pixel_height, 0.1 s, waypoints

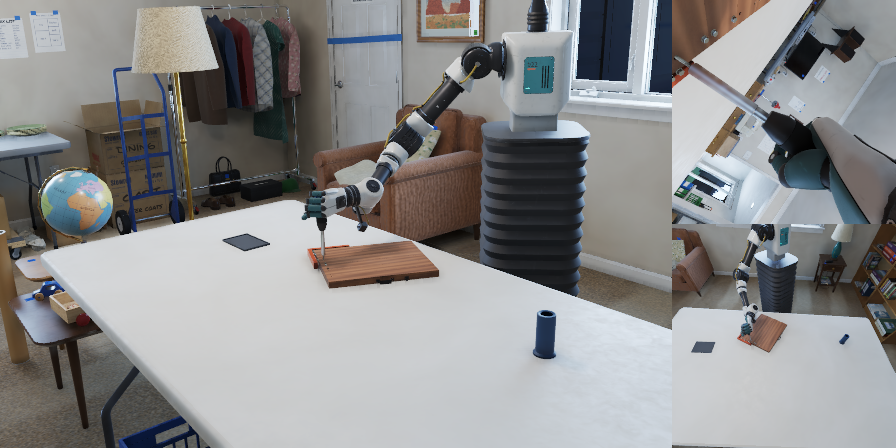R -127 519 1858, -99 5 14, -14 -1 -99, 0, tips 35 64 102, 20 38 68, 6 37 67, -9 34 62, -23 34 57. Base. Camera 692, -1 29 96, 100 4 0

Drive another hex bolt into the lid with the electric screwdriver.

R298208175500500500500t500501500i501509489m499508489r499509489l500508493 B500500500
